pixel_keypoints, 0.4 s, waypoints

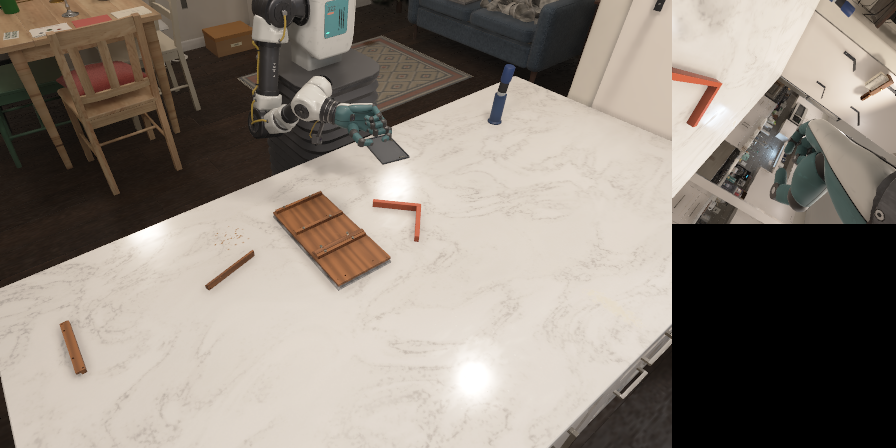R 107 -198 1135, 44 68 -59, 89 -27 36, 13, tips 18 27 106, 17 67 108, 6 44 74, -10 41 66, -21 39 60. Base. Camera 832, -1 -74 -67

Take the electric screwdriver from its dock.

R520337501540377501549374499t500500500i500500500m500500500r500500500l500500500 B500500500
